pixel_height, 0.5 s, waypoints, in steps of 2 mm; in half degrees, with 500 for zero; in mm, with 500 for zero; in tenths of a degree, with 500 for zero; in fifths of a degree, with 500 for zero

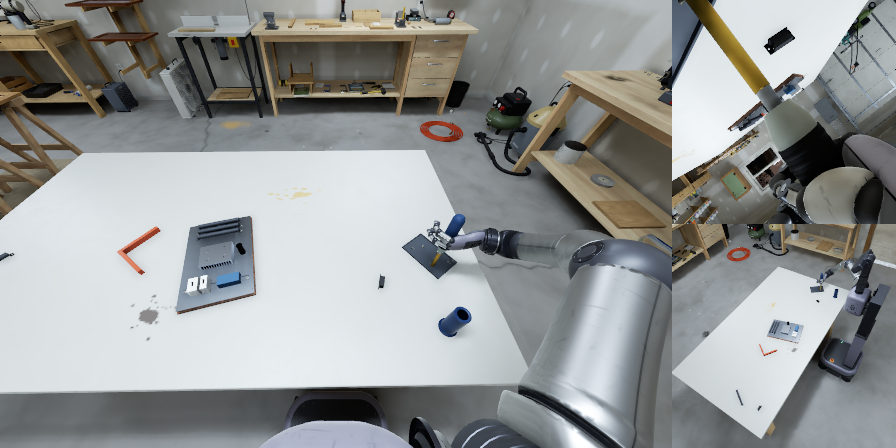R 283 505 418, -54 7 84, -83 14 -55, 0, tips 14 56 98, 18 60 105, 4 32 102, -11 43 100. Base. Head 0 50. Camera 1409, 0 76 65, 100 0 0

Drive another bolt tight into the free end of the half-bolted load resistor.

R433215452500547500500t501513491i500492498m500497498r500500500 B500500500
